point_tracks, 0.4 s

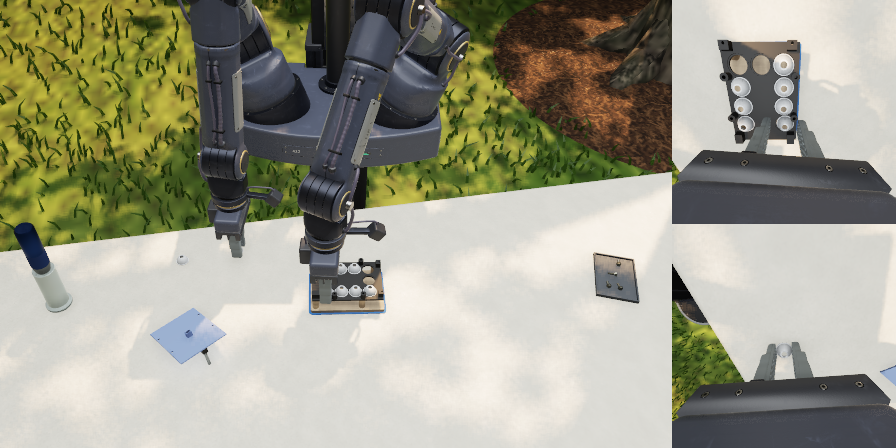R -198 45 1254, 0 72 69, -8 69 -72, 21. L -17 116 1135, 0 72 70, -6 69 -72, 38. Base. Camera 920, 0 -72 -69
0: (230.3, 201.4, 1.171)
1: (239.2, 238.1, 1.269)
2: (235.3, 252.8, 1.239)
10: (324.8, 240.8, 1.051)
11: (324.5, 298.7, 1.114)
12: (326.8, 274.6, 1.155)
base: (0.000, 0.000, 0.000)

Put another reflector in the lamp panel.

0: (232.1, 177.6, 1.126)
1: (241.0, 218.3, 1.223)
2: (237.3, 231.7, 1.196)
10: (337.8, 221.4, 1.024)
11: (338.1, 283.3, 1.084)
12: (336.7, 257.2, 1.129)
